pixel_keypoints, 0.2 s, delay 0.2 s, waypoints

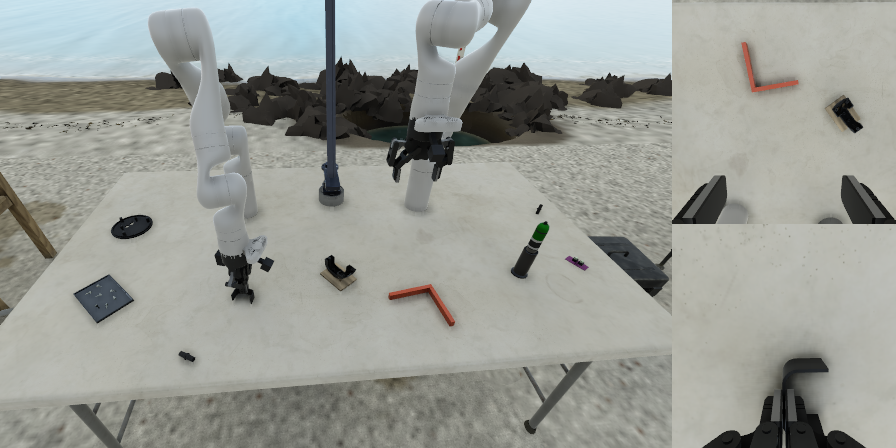R -258 171 910, -2 79 61, -20 60 -78, 2. L 190 -113 773, -2 78 62, -100 4 -9, 85. Camera 741, 2 -78 -62

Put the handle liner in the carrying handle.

R400542499408586495407592502 L588355498565429501591427498
